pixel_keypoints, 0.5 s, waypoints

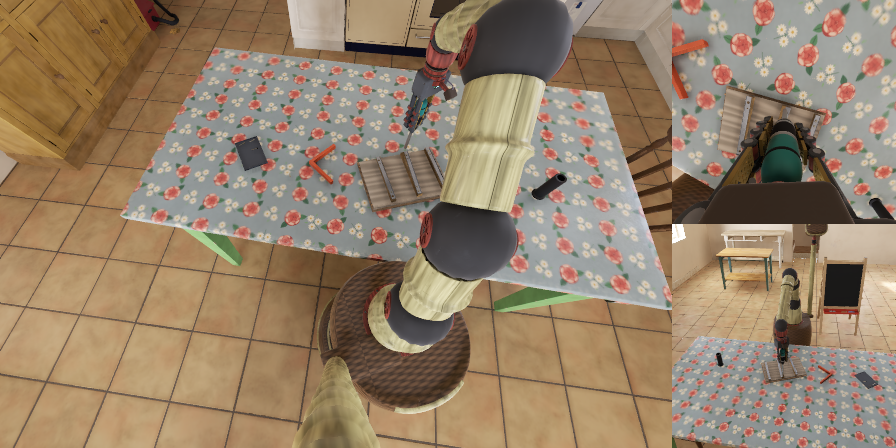R 269 -346 882, -1 41 91, 86 -46 22, 34. Base. Camera 1623, 0 -40 -92

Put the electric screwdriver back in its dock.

R601293469585343478589340468 B500500500
